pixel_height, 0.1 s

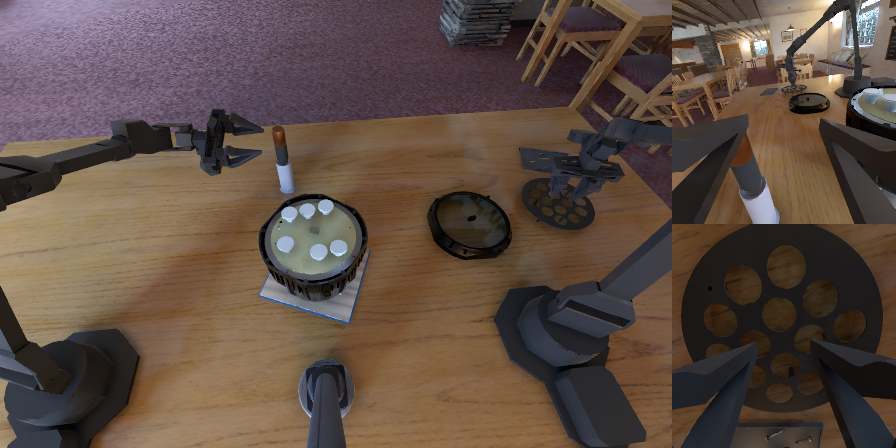R 593 609 536, 0 100 0, -99 0 15, 43. L -174 447 551, 99 10 5, 3 19 -98, 58. Head -6 54. Camera 659, 0 81 59, 100 0 0

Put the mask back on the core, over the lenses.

R562195050500500500501 L252137199488485495500
